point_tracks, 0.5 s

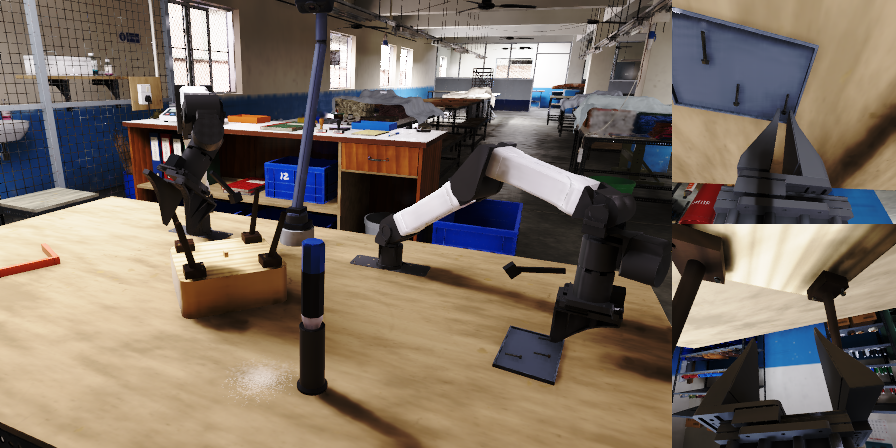R -321 1 953, -42 88 -24, 81 24 -53, 74. L 396 201 845, -2 95 30, 50 -26 83, 12. Camera 1220, 2 -95 -30
0: (206.5, 173.6, 0.982)
1: (164.0, 218.0, 0.978)
2: (193.1, 229.1, 0.928)
10: (564.3, 272.8, 0.809)
11: (554.2, 329.7, 0.858)
12: (552.2, 337.6, 0.832)

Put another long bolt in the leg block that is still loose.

0: (206.4, 173.6, 0.982)
1: (163.9, 218.0, 0.978)
2: (193.1, 229.1, 0.928)
10: (563.4, 275.0, 0.807)
11: (553.0, 331.7, 0.857)
12: (551.0, 339.7, 0.830)
